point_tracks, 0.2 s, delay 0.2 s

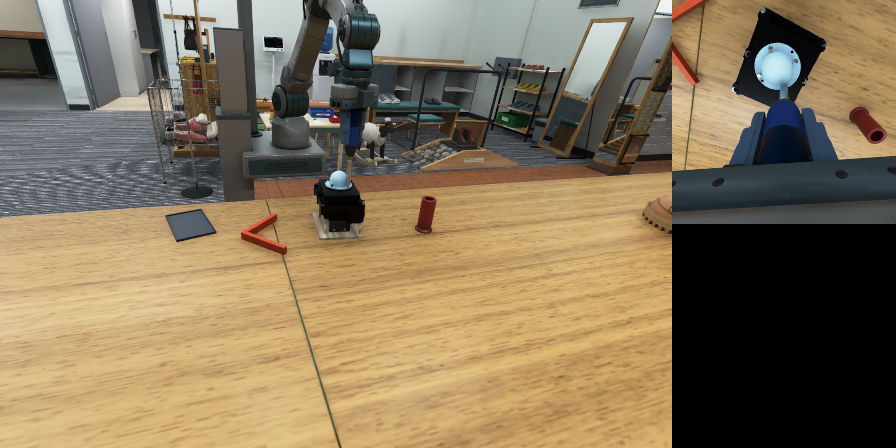R 37 -207 837, -6 88 47, 75 -27 60, 33. Base. Camera 458, 6 -88 -47
0: (354.6, 83.7, 0.781)
1: (342.3, 138.4, 0.821)
2: (358.4, 135.7, 0.853)
base: (0.000, 0.000, 0.000)

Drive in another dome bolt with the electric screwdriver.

0: (354.6, 85.4, 0.782)
1: (347.2, 138.9, 0.833)
2: (353.3, 137.9, 0.845)
